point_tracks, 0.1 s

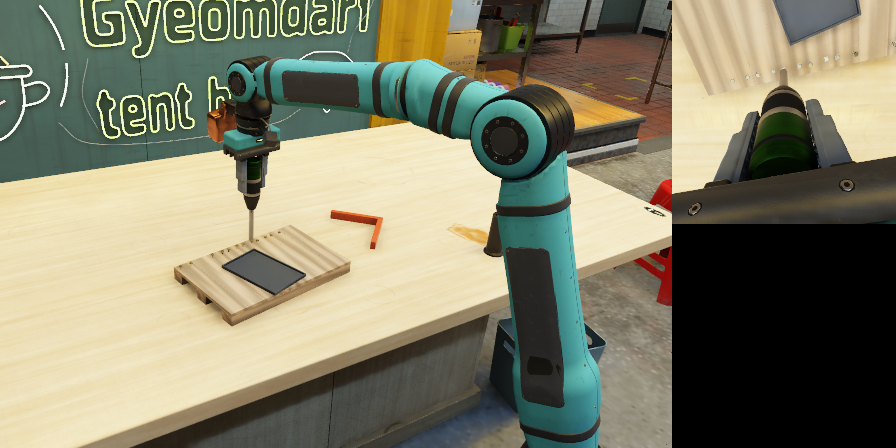R -179 -85 1307, -8 87 48, -73 28 -63, 38. Base. Camera 725, 7 -88 -47
0: (251.6, 129.2, 1.249)
1: (261.5, 179.6, 1.325)
2: (239.4, 186.1, 1.289)
base: (0.000, 0.000, 0.000)

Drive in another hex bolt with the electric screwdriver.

0: (251.1, 133.6, 1.254)
1: (258.6, 184.6, 1.324)
2: (242.7, 189.5, 1.298)
